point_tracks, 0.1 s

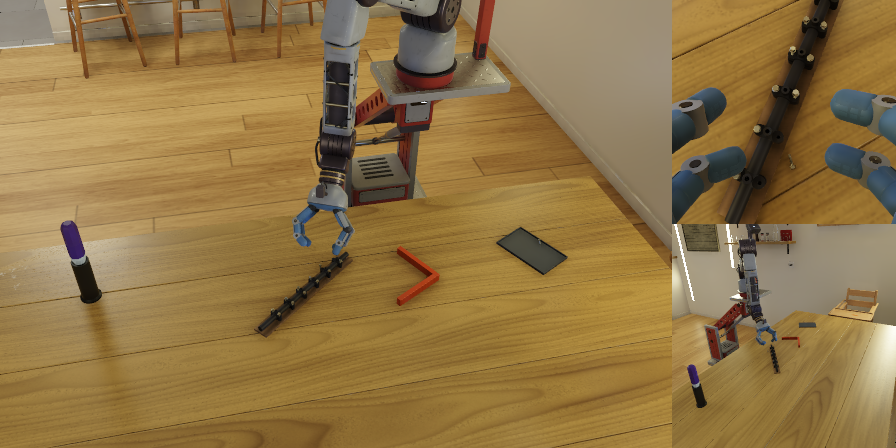R -38 54 1553, -17 98 -5, -96 -16 21, 62, tips 18 -43 145, 18 35 137, -18 34 135, -18 -33 133. Base. Camera 1125, 1 -76 -64
0: (327.5, 195.9, 1.560)
1: (335.6, 249.1, 1.544)
2: (301.9, 243.4, 1.562)
3: (0.018, -0.043, 0.145)
4: (0.018, 0.035, 0.137)
5: (-0.018, 0.034, 0.135)
6: (-0.018, -0.033, 0.133)
base: (0.000, 0.000, 0.000)

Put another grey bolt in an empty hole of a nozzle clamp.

0: (318.7, 197.6, 1.574)
1: (333.9, 247.4, 1.551)
2: (305.6, 248.3, 1.556)
3: (0.018, -0.035, 0.134)
4: (0.018, 0.025, 0.131)
5: (-0.018, 0.024, 0.131)
6: (-0.018, -0.023, 0.130)
